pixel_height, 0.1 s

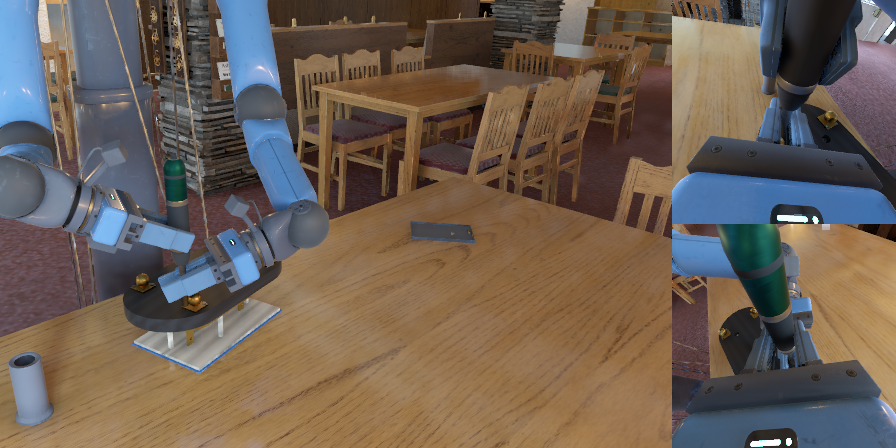R -211 353 793, 78 45 43, 47 3 -88, 29. L -228 434 788, -87 31 -39, -42 -3 91, 14. Base. Camera 573, 1 38 92, 100 -3 0

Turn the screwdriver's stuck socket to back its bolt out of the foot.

R182235219495500504471 L171287139498497502486 B500500500
